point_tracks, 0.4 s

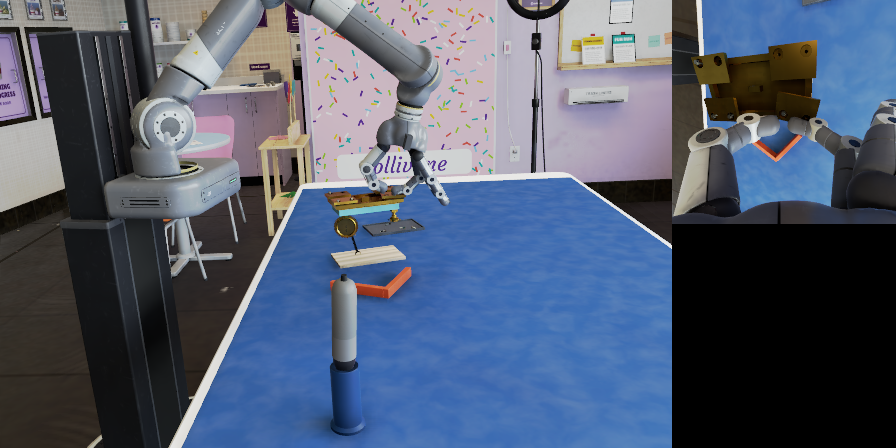R 120 -73 1417, -20 91 38, 98 14 16, 9, tips 0 -17 158, 30 122 159, 0 15 160, -30 124 157. Base. Camera 504, -6 -96 -28
0: (400.0, 140.9, 1.371)
1: (381.5, 190.2, 1.414)
2: (393.7, 192.2, 1.419)
3: (0.000, -0.017, 0.158)
4: (0.030, 0.122, 0.159)
5: (0.000, 0.015, 0.160)
6: (-0.030, 0.124, 0.157)
base: (0.000, 0.000, 0.000)

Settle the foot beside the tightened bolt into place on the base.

0: (399.9, 137.7, 1.370)
1: (381.7, 187.3, 1.412)
2: (393.9, 189.1, 1.417)
3: (0.000, -0.018, 0.158)
4: (0.030, 0.125, 0.156)
